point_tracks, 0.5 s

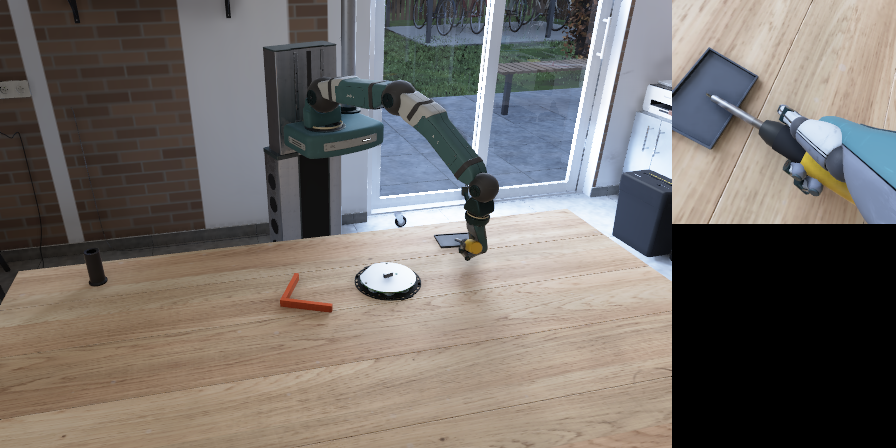R 334 95 1562, -64 62 45, 76 60 26, 0, tips 64 96 79, 22 32 72, 4 29 69. Base. Camera 803, -1 -89 -45
0: (486.4, 230.5, 1.509)
1: (451.2, 254.6, 1.560)
2: (456.2, 258.7, 1.565)
3: (0.064, 0.096, 0.079)
4: (0.022, 0.032, 0.072)
5: (0.004, 0.029, 0.069)
base: (0.000, 0.000, 0.000)

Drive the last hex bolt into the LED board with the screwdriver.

0: (483.2, 226.1, 1.531)
1: (448.7, 249.9, 1.583)
2: (453.6, 254.1, 1.588)
3: (0.065, 0.096, 0.080)
4: (0.022, 0.034, 0.064)
5: (0.005, 0.034, 0.058)
